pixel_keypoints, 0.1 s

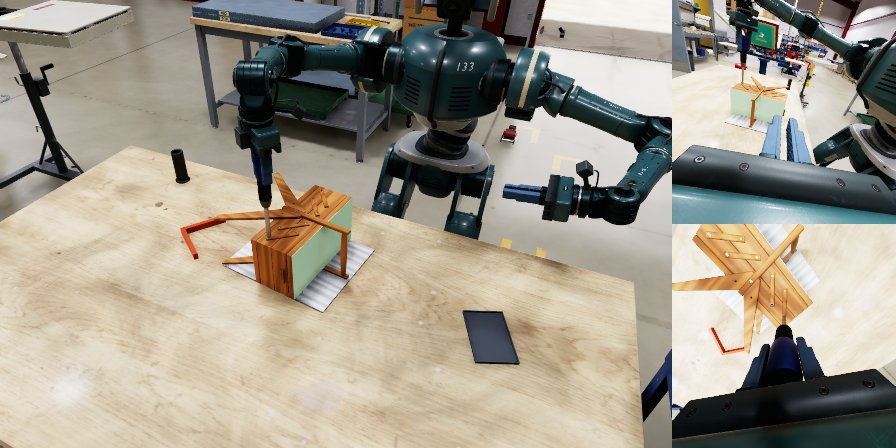R -156 -106 996, -1 79 61, 51 53 -68, 35. L 372 -70 1005, -90 -16 41, 43 -55 72, 9. Base. Camera 860, 1 -79 -61

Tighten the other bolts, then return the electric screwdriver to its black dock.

R421346499424420488429426510 L732462500672444502670456497 B500500500
